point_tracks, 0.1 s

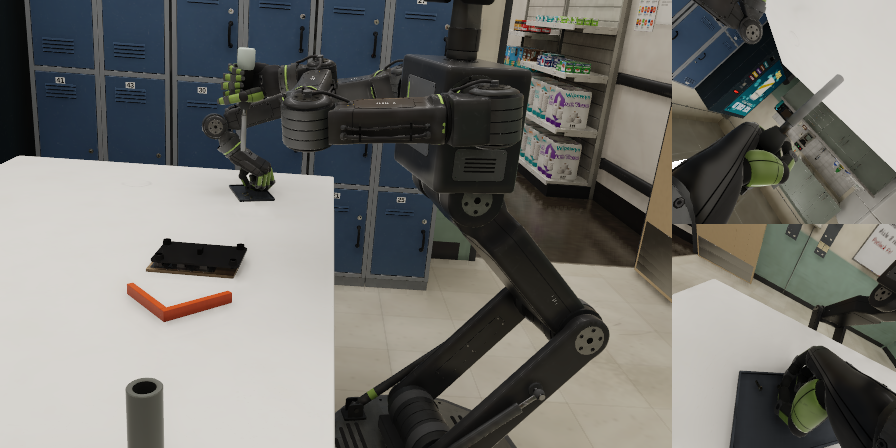R -215 -86 1828, -1 88 47, 99 6 -11, 0, tips 18 40 106, 19 53 108, 7 44 66, -10 41 59, -21 40 54. L -249 -276 1372, -82 17 -54, 56 14 -82, 0, tips 36 -65 102, 20 -37 69, 6 -36 69, -9 -31 66, -21 -29 65. Base. Camera 507, 7 -95 -31
0: (255.3, 151.6, 1.772)
1: (254.0, 191.7, 1.829)
2: (261.0, 192.2, 1.827)
3: (0.018, 0.040, 0.106)
4: (0.019, 0.053, 0.108)
5: (0.007, 0.044, 0.066)
6: (-0.010, 0.041, 0.059)
7: (-0.021, 0.040, 0.054)
10: (266.5, 87.0, 1.437)
11: (217.8, 90.4, 1.364)
12: (213.8, 90.7, 1.380)
13: (0.036, -0.065, 0.102)
14: (0.020, -0.037, 0.069)
15: (0.006, -0.036, 0.069)
16: (-0.009, -0.031, 0.066)
17: (-0.021, -0.029, 0.065)
base: (0.000, 0.000, 0.000)

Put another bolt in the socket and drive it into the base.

0: (255.5, 152.0, 1.773)
1: (254.3, 192.1, 1.830)
2: (261.3, 192.5, 1.827)
3: (0.018, 0.043, 0.104)
4: (0.020, 0.050, 0.106)
7: (-0.021, 0.040, 0.053)
10: (266.5, 86.4, 1.437)
11: (217.9, 90.2, 1.364)
12: (213.9, 90.5, 1.381)
13: (0.033, -0.070, 0.099)
14: (0.022, -0.046, 0.056)
15: (0.006, -0.043, 0.057)
16: (-0.010, -0.042, 0.050)
17: (-0.022, -0.041, 0.047)
